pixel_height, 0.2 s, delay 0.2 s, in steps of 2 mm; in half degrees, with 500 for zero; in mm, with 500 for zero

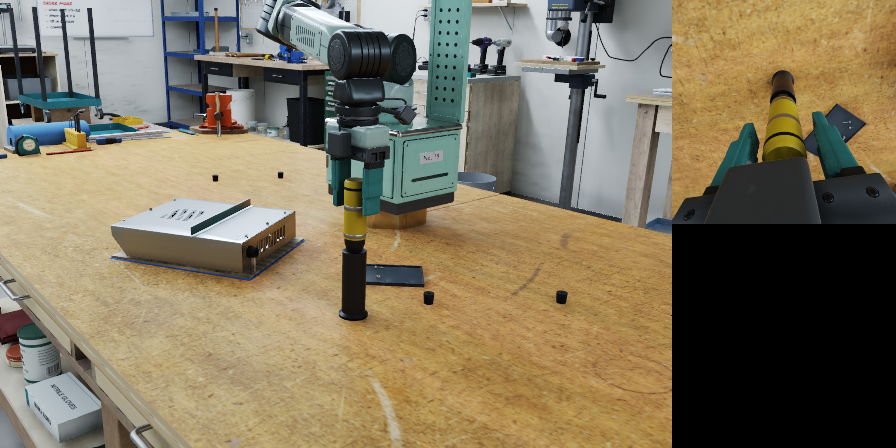R 34 266 1001, 0 100 0, -63 0 77, 60. Camera 1217, 0 29 96, 100 -1 0

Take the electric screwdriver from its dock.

R355213466500500500500
